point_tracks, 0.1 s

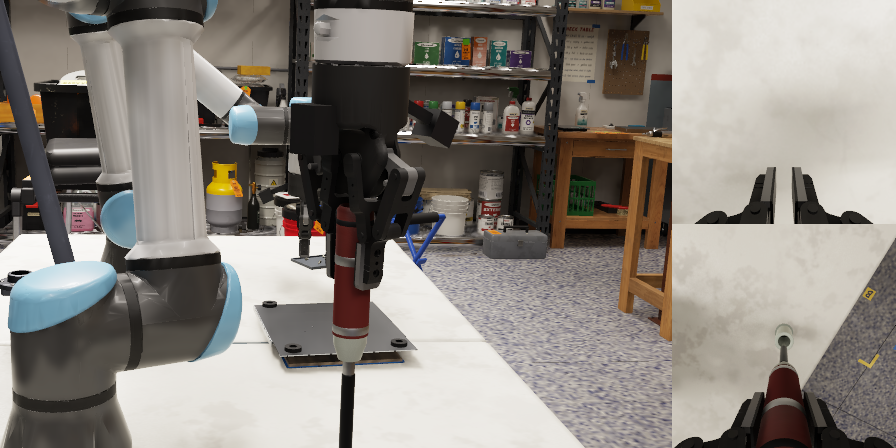R 14 23 681, -3 98 20, 59 18 -79, 32. L -65 41 1755, -4 98 19, -5 -19 98, 12. Camera 485, 4 -98 -19
0: (358.9, 101.0, 0.658)
1: (333.7, 245.8, 0.702)
2: (373.2, 259.2, 0.661)
10: (305.4, 185.4, 1.733)
11: (303.3, 241.4, 1.771)
12: (303.5, 244.7, 1.740)

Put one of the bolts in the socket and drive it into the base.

0: (359.1, 99.8, 0.658)
1: (337.4, 246.0, 0.698)
2: (369.3, 256.7, 0.665)
10: (312.2, 180.4, 1.783)
11: (310.3, 234.9, 1.822)
12: (310.6, 238.1, 1.791)
